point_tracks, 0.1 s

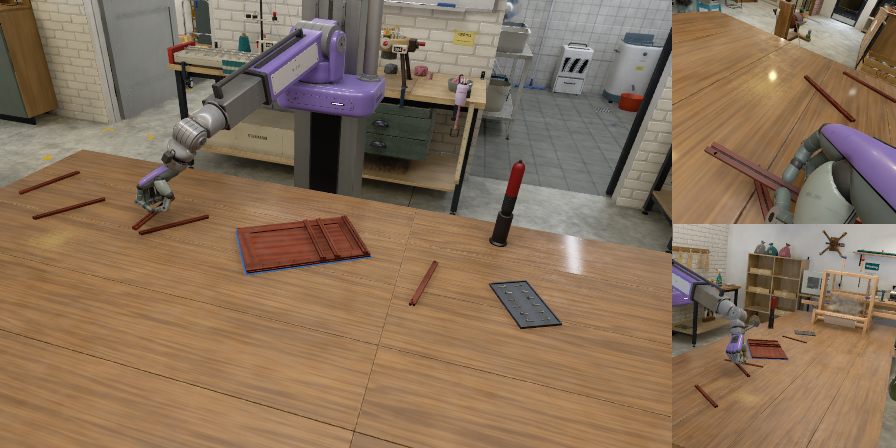R -474 -25 1197, 3 98 17, -98 0 21, 0, tips 18 36 104, 19 58 104, 7 33 76, -8 29 69, -17 31 61. Base. Camera 663, 5 -85 -52
0: (149.2, 167.2, 1.176)
1: (157.4, 213.4, 1.195)
2: (150.6, 213.3, 1.199)
3: (0.018, 0.036, 0.104)
4: (0.019, 0.058, 0.104)
5: (0.007, 0.033, 0.076)
6: (-0.008, 0.029, 0.069)
7: (-0.017, 0.031, 0.061)
base: (0.000, 0.000, 0.000)

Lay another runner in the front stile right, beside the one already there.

0: (165.1, 167.9, 1.154)
1: (175.0, 214.6, 1.174)
2: (167.7, 214.9, 1.177)
3: (0.018, 0.037, 0.102)
4: (0.019, 0.056, 0.102)
6: (-0.008, 0.029, 0.067)
7: (-0.017, 0.031, 0.062)
